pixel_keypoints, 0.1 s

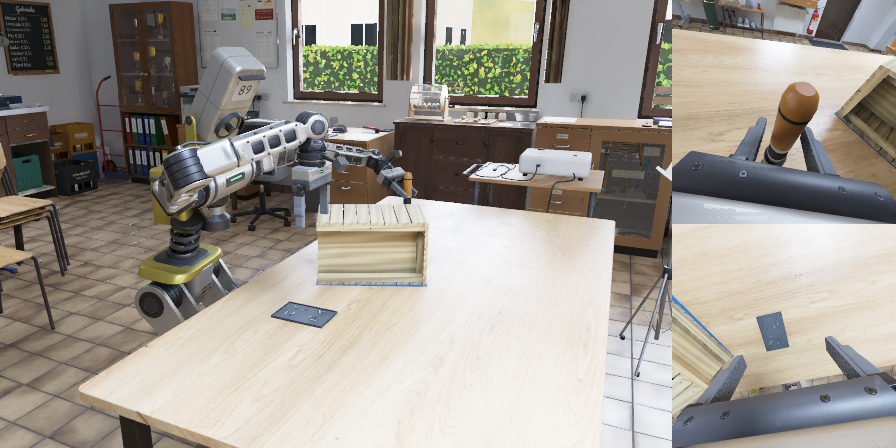R -54 -20 1331, 0 96 30, -43 27 -86, 110. L 269 -112 2100, 60 66 -45, -72 20 -66, 48. Base. Camera 662, 0 -96 -29

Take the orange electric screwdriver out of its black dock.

R475410500488476500463497500 L551424499565456499577452499 B500500500
